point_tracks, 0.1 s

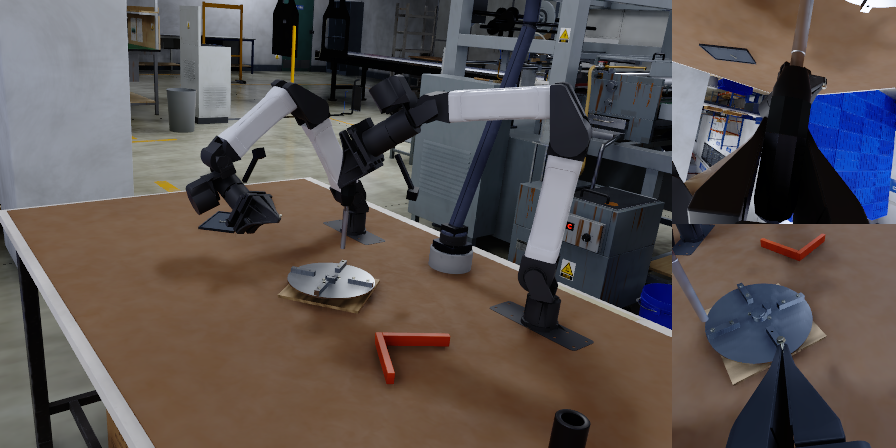R -128 -14 1316, 58 64 -51, -67 1 -74, 1. L 21 -88 1293, -78 40 48, -41 27 -87, 29. Camera 531, 6 -95 -31
0: (246.9, 182.7, 1.377)
1: (279.0, 216.4, 1.324)
2: (271.5, 216.5, 1.308)
10: (391.8, 155.7, 1.235)
11: (340.3, 183.8, 1.272)
12: (349.4, 179.1, 1.314)

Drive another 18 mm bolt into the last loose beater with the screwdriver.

0: (246.9, 182.7, 1.377)
1: (278.7, 216.4, 1.323)
2: (271.8, 216.4, 1.308)
10: (390.3, 147.1, 1.221)
11: (337.5, 170.8, 1.265)
12: (345.1, 167.1, 1.298)
